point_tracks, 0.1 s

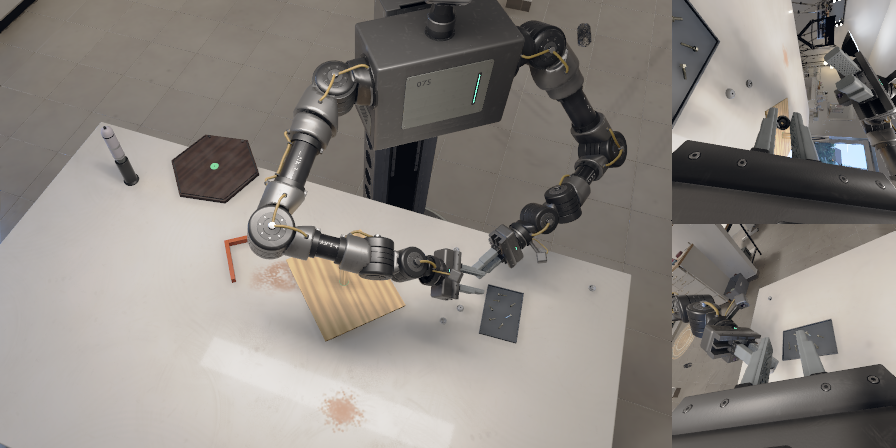R 338 139 1368, 88 23 42, -12 96 -27, 32. L 362 118 1460, -76 64 -8, -44 -61 -66, 18. Base. Camera 1402, -3 -56 -83
0: (436.8, 271.5, 1.317)
1: (477.9, 270.7, 1.375)
2: (476.7, 292.2, 1.361)
10: (512.5, 239.3, 1.470)
11: (475.5, 265.5, 1.448)
12: (479.6, 273.8, 1.473)
base: (0.000, 0.000, 0.000)

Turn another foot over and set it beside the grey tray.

0: (436.8, 271.6, 1.317)
1: (477.9, 270.7, 1.375)
2: (476.7, 292.3, 1.361)
10: (517.4, 238.8, 1.473)
11: (484.1, 265.2, 1.435)
12: (484.1, 271.5, 1.462)
